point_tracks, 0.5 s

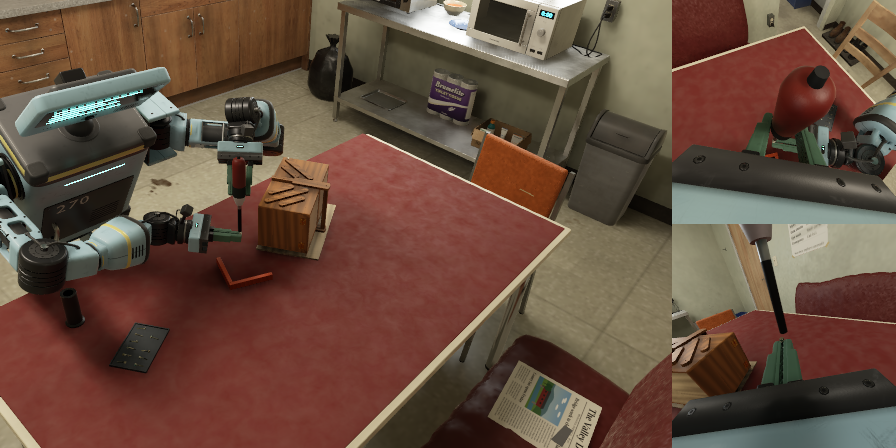R -264 34 1552, 98 11 17, 8 59 -80, 2. L -243 -84 1461, -1 99 -15, -99 -2 -11, 33. Base. Camera 1174, 8 -80 -59
0: (190.1, 231.0, 1.531)
1: (236.3, 233.2, 1.560)
2: (235.9, 238.2, 1.543)
10: (239.8, 143.3, 1.478)
11: (227.7, 189.2, 1.458)
12: (248.9, 189.9, 1.463)
base: (0.000, 0.000, 0.000)

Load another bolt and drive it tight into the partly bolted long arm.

0: (189.1, 228.7, 1.523)
1: (235.6, 231.1, 1.552)
2: (235.1, 235.8, 1.535)
10: (239.9, 142.9, 1.478)
11: (229.6, 188.9, 1.458)
12: (246.8, 189.5, 1.463)
